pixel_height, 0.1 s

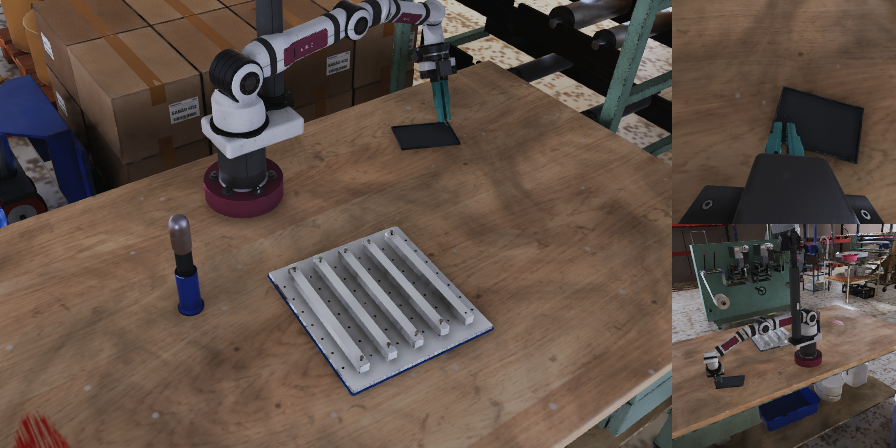R 294 934 1500, 19 87 -46, -93 0 -38, 6. Camera 968, 2 65 76, 100 -3 0

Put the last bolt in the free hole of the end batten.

R443114037500500500494
